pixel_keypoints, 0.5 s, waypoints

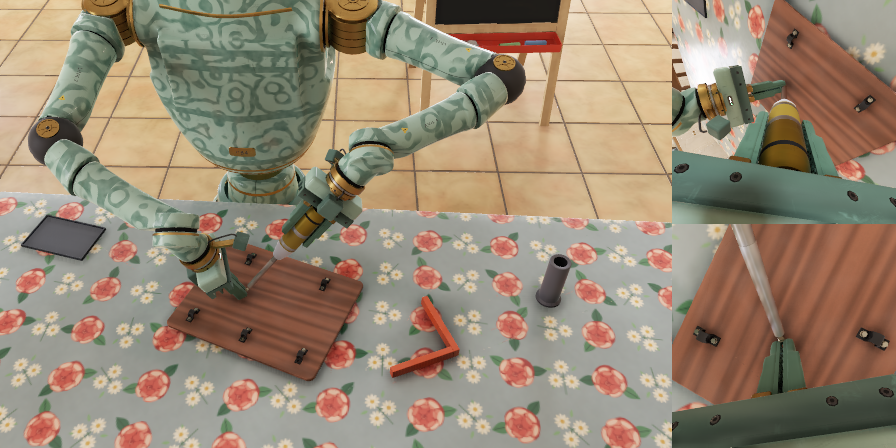R -188 130 1267, 41 57 71, 26 68 -69, 2. L -70 17 1199, -62 67 41, 78 53 33, 37. Base. Camera 1012, -1 -71 -71

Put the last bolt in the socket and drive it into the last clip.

R370552502403596501404604504 L502445500472522499451502501 B500500500
